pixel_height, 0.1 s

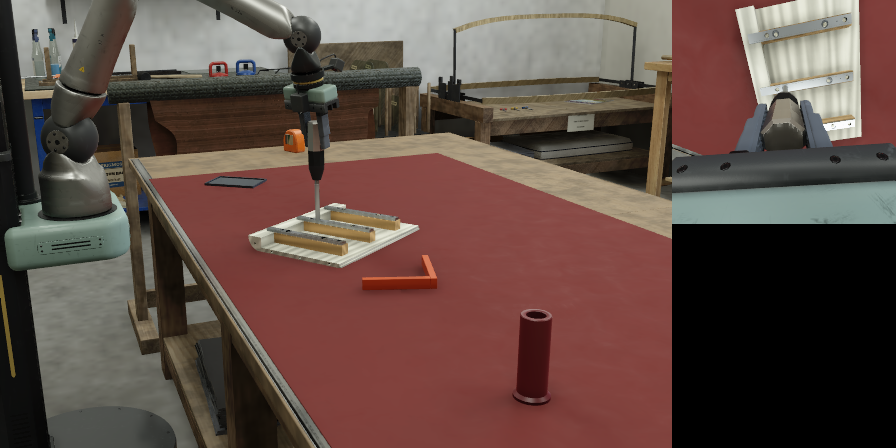R -45 290 1642, 11 98 13, 77 0 -64, 33. Base. Camera 496, 0 28 96, 100 2 0

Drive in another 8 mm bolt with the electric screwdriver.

R316143200500500500467
